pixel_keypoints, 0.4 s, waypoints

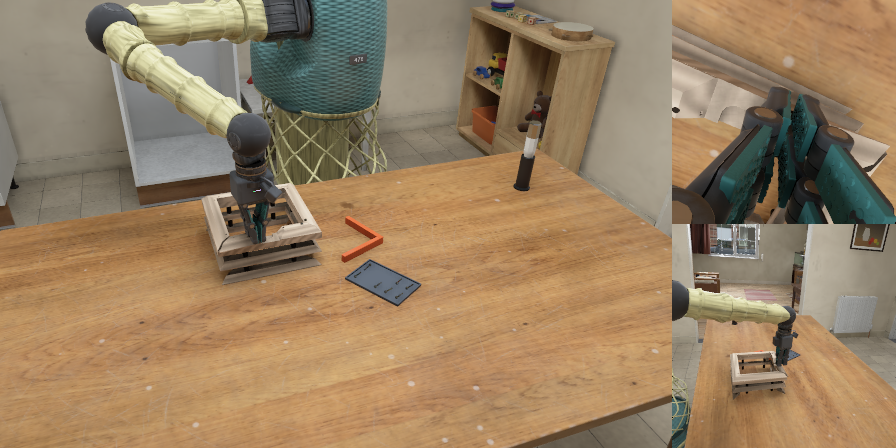R -178 16 1251, -2 84 55, -88 24 -41, 5. Base. Camera 816, 1 -84 -54

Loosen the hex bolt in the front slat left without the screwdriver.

R415439501422508499415511501 B500500500
